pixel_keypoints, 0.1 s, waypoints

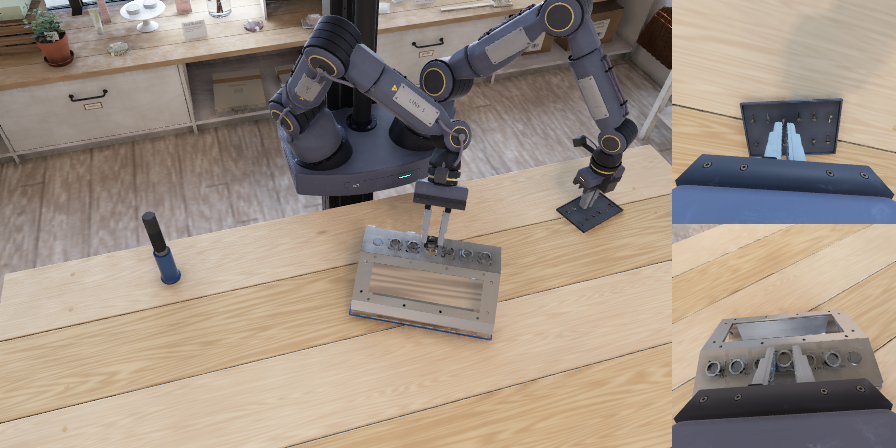R 211 31 1228, -14 97 17, -98 -16 14, 24. L 655 -57 1471, 1 66 75, 91 -31 26, 6. Base. Camera 1092, -1 -67 -75

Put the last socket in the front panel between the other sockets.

R604443504600524505590522502 L763416500752463500743469499 B500501500
